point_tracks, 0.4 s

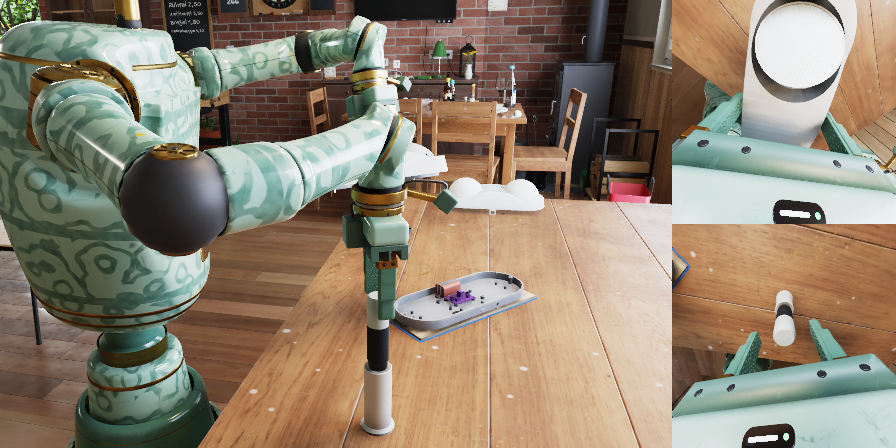R 57 96 762, 2 95 33, 17 32 -93, 68. L 78 -122 1049, 13 99 8, 41 2 -91, 103. Base. Camera 542, -2 -95 -32
0: (378.1, 209.5, 0.723)
1: (370.3, 281.9, 0.803)
2: (386.0, 310.8, 0.721)
10: (369.3, 90.4, 1.040)
11: (394.4, 153.3, 0.993)
12: (362.4, 159.3, 1.105)
base: (0.000, 0.000, 0.000)

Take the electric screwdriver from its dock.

0: (378.1, 216.0, 0.727)
1: (372.3, 291.3, 0.796)
2: (384.0, 313.1, 0.734)
10: (369.3, 89.9, 1.040)
11: (392.9, 152.9, 0.997)
12: (363.4, 158.6, 1.101)
